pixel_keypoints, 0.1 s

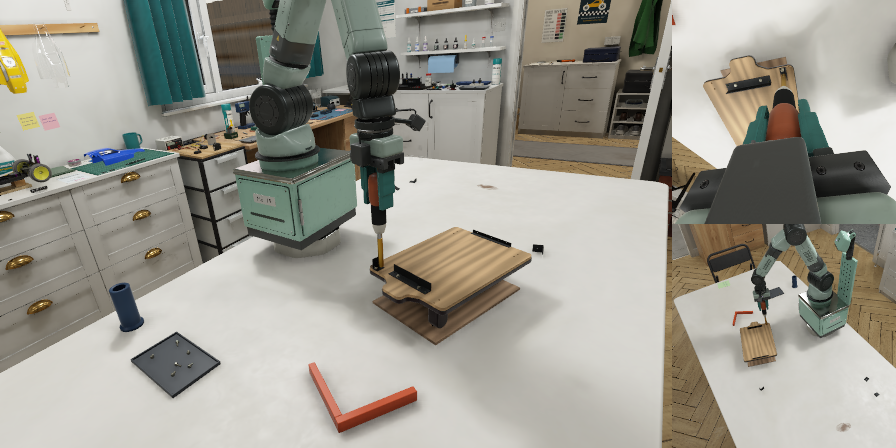R 80 -47 774, 9 91 42, -58 -29 76, 34. Camera 517, -8 -91 -41

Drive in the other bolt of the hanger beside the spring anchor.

R539373504545468520538465487
